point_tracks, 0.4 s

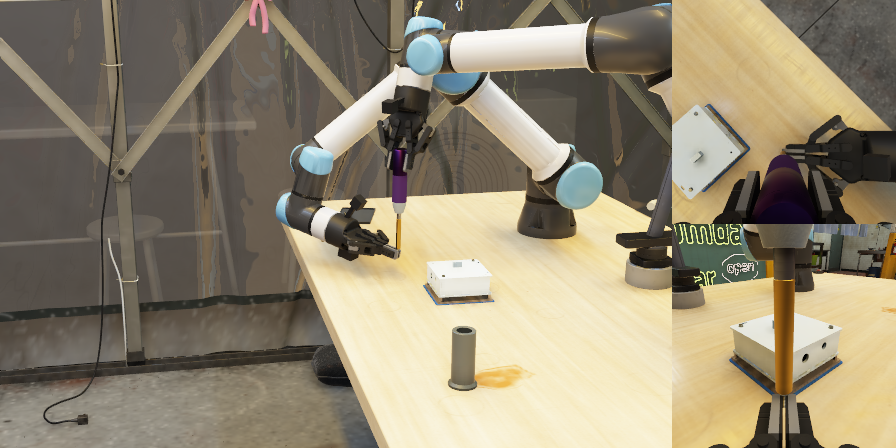R 116 59 1984, 80 33 -49, -57 22 -79, 1. L 136 -137 1913, -18 98 3, -82 -17 55, 32. Camera 656, -1 -96 -27
0: (343.6, 231.5, 2.043)
1: (390.5, 248.8, 1.992)
2: (385.3, 251.2, 1.975)
10: (409.6, 102.3, 1.910)
11: (388.9, 156.9, 1.927)
12: (409.9, 160.0, 1.899)

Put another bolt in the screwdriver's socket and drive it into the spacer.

0: (343.4, 231.3, 2.043)
1: (390.1, 248.7, 1.992)
2: (385.3, 250.9, 1.976)
10: (407.4, 102.1, 1.912)
11: (389.2, 157.1, 1.927)
12: (406.2, 159.4, 1.904)
